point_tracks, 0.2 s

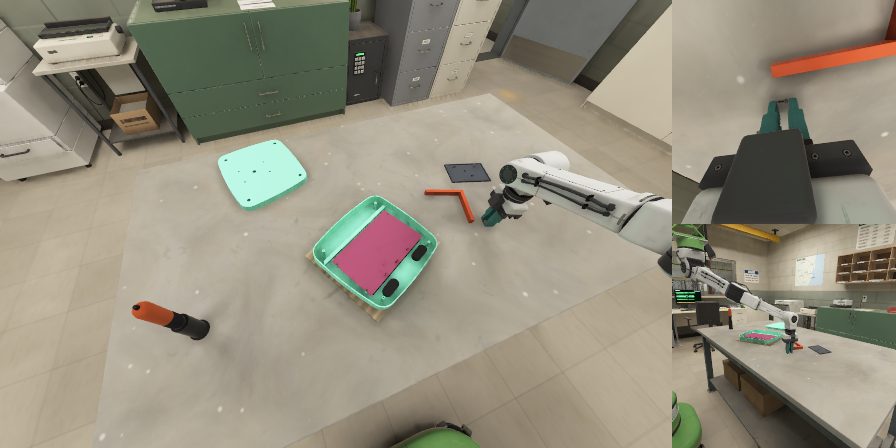R 500 -13 748, -3 56 83, 1 -83 56, 16. Base. Head -20 56. Camera 1388, 0 -56 -83
0: (512.6, 195.0, 0.649)
1: (489.7, 223.7, 0.738)
2: (485.8, 214.7, 0.758)
base: (0.000, 0.000, 0.000)
head: (-0.347, 0.979)

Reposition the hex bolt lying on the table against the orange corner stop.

0: (512.6, 195.1, 0.649)
1: (490.4, 225.2, 0.735)
2: (485.2, 213.3, 0.762)
